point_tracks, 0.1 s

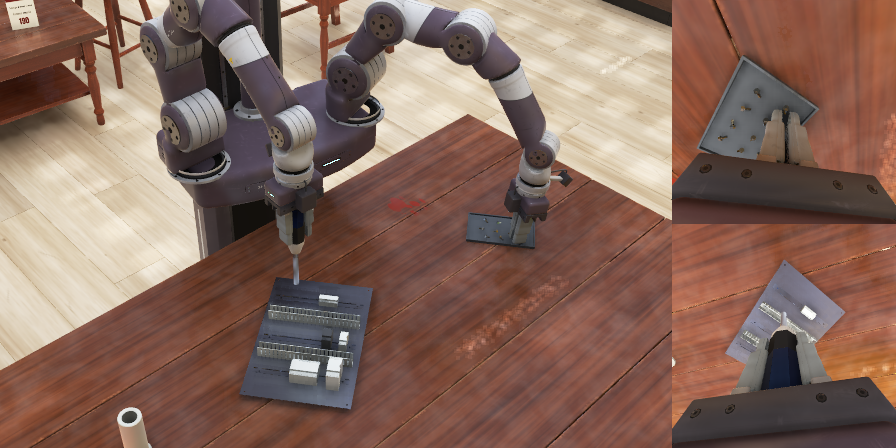R -74 14 1561, -1 77 63, 79 -39 48, 33. L 396 24 1859, -8 78 62, 26 62 -74, 8. Base. Camera 1218, 1 -77 -64
0: (292.9, 177.8, 1.485)
1: (282.8, 236.4, 1.549)
2: (306.2, 225.2, 1.574)
10: (529.4, 189.8, 1.785)
11: (519.8, 238.2, 1.849)
12: (514.5, 230.2, 1.869)
base: (0.000, 0.000, 0.000)

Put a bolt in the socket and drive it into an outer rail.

0: (293.0, 177.3, 1.484)
1: (290.2, 232.5, 1.556)
2: (299.3, 228.1, 1.565)
10: (529.5, 189.6, 1.786)
11: (519.7, 238.2, 1.850)
12: (514.2, 229.9, 1.871)
